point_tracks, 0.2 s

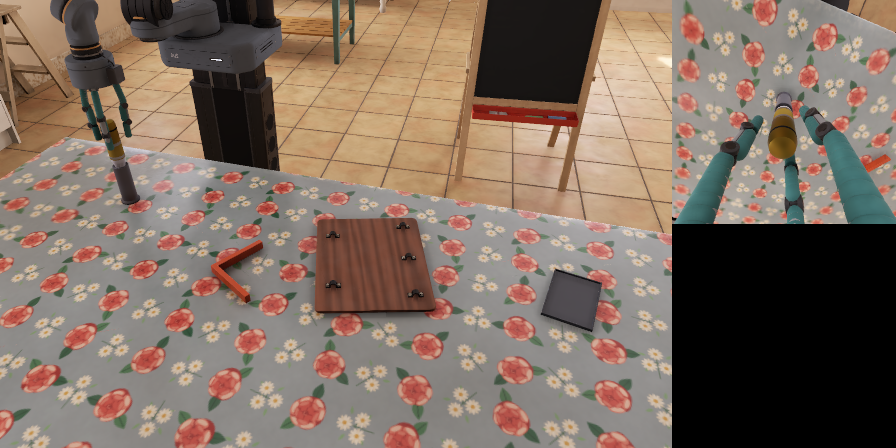R -547 -212 1253, 1 81 59, 73 -40 55, 66. Base. Camera 766, -1 -80 -60
0: (97.1, 88.7, 1.183)
1: (93.5, 141.6, 1.230)
2: (127.5, 130.6, 1.277)
base: (0.000, 0.000, 0.000)

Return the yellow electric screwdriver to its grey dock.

0: (92.5, 74.1, 1.161)
1: (89.1, 128.6, 1.208)
2: (123.9, 117.9, 1.255)
